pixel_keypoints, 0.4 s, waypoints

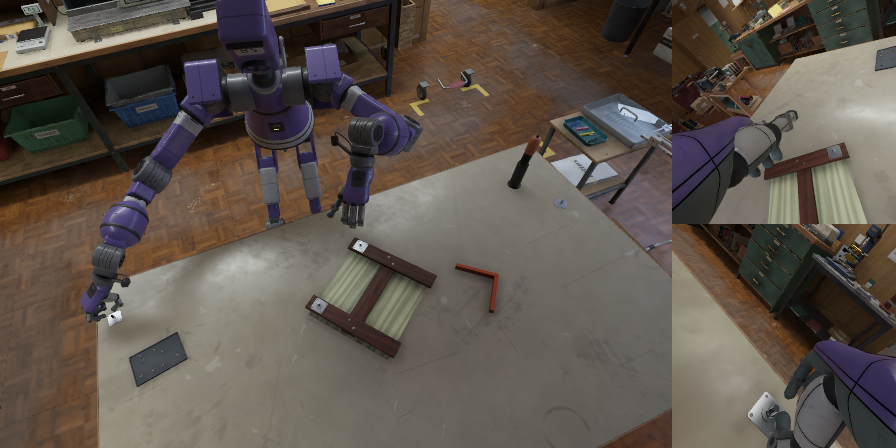R -701 279 1217, 5 61 79, -75 55 -37, 8, tips 18 31 106, 18 64 107, 7 44 72, -10 40 64. L 47 -30 1065, 6 61 79, 22 -78 58, 0, tips 65 -96 80, 23 -81 105, 5 -84 111, -13 -79 106. Base. Camera 1119, -5 -61 -79

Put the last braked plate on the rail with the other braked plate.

R259612514286633515274643512t500498501i500502501m500500503r500500503 L515437500t500500500i500501499m500500500r499500500 B500500500
